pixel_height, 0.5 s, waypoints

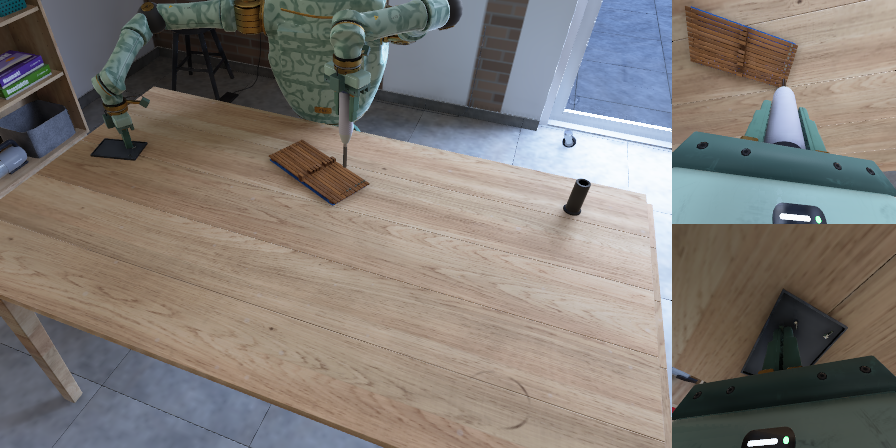R -661 933 1379, 0 100 1, 55 1 -83, 2. L 30 674 1138, 0 100 1, 72 1 -69, 36. Base. Camera 948, 0 68 73, 100 -1 0

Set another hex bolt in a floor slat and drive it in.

R130135047504486498498 L345111276500500500490 B500500500
